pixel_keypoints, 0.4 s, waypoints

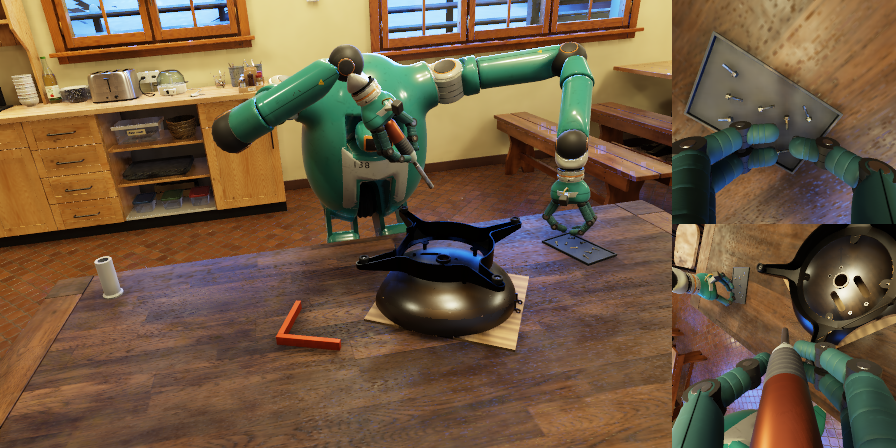R 159 -161 1069, 59 70 41, -65 71 -28, 19, tips 0 -19 145, 12 17 146, -12 17 146. L 603 24 1252, 14 92 36, -78 -13 62, 8, tips 0 13 129, 12 -12 130, -12 -13 130. Base. Camera 614, -8 -91 -41

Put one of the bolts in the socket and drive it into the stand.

R540325500573385498567395502t500515494i500490496m500489496 L729464511723527510734529510t500500500i500500500m500500500 B500500500
